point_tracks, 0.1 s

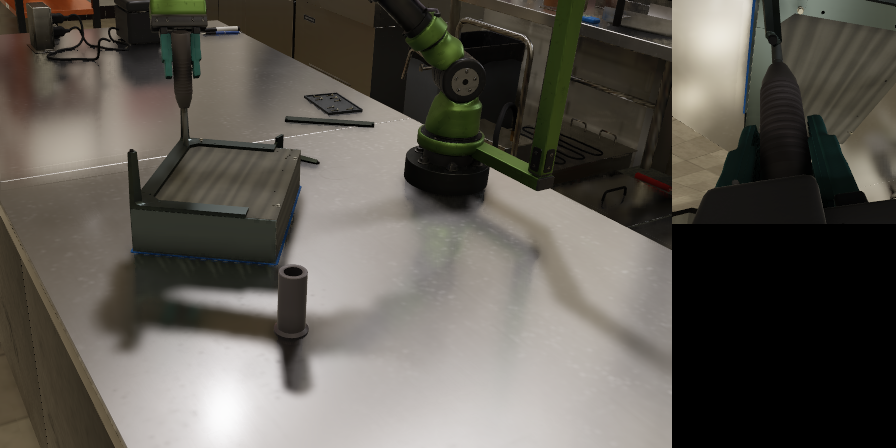R -271 -270 1356, 7 100 3, 96 -8 28, 37. Camera 604, 5 -89 -44
0: (176.1, 1.5, 1.353)
1: (165.0, 70.3, 1.348)
2: (197.8, 69.5, 1.364)

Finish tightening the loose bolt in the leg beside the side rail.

0: (176.0, -0.3, 1.352)
1: (167.8, 68.4, 1.349)
2: (194.9, 67.8, 1.362)
